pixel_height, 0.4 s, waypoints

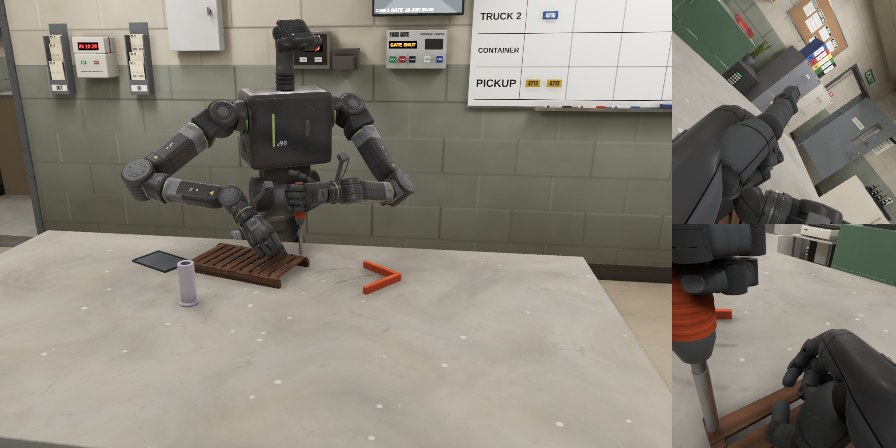R -144 568 1465, 57 82 -3, 25 -21 -95, 6, tips 18 32 106, 18 62 108, 6 43 74, -10 40 66, -21 39 60. L -161 394 1527, -100 -7 4, 4 6 100, 0, tips 67 -94 79, 22 -44 75, 5 -38 70, -12 -37 69, -29 -48 75. Base. Camera 618, 0 31 95, 100 1 0

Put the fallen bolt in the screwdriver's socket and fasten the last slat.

R284255050501500499499t500500500i500498500m500500499r500500500l500500499 L276187223500500499500t498498500i500498498m500498497r500499497l500500499 B501500500
